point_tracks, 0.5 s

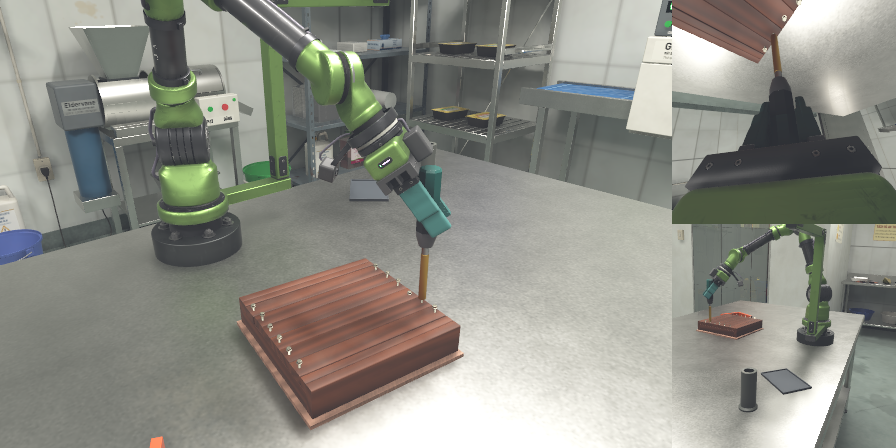R 132 -8 624, 60 77 21, 20 -40 89, 32. Camera 432, -2 -91 -41
0: (382.5, 142.9, 0.599)
1: (435.8, 225.2, 0.601)
2: (436.3, 209.6, 0.648)

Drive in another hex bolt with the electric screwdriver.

0: (382.2, 148.0, 0.601)
1: (435.6, 224.6, 0.617)
2: (435.8, 218.5, 0.635)
